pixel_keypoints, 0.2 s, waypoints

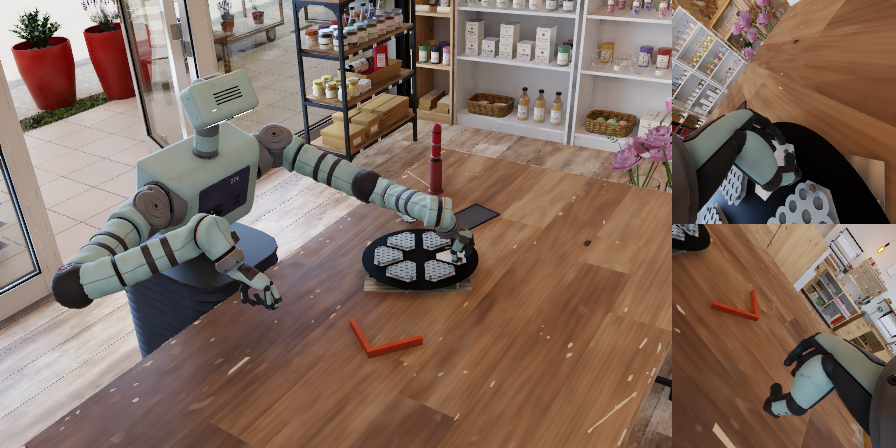R -160 182 1482, 7 87 48, 89 16 -42, 18, tips 14 18 91, 14 60 92, 5 36 62. L 330 94 1801, 5 88 47, -68 37 -64, 8, tips 15 -25 90, 15 -54 91, 6 -37 62. Base. Camera 1007, -7 -87 -48

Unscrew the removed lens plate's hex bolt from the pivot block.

R418554500417622501434628499t500500500m500500500 L626492500620556499628548501t500500500i500500500m500500500 B500500500
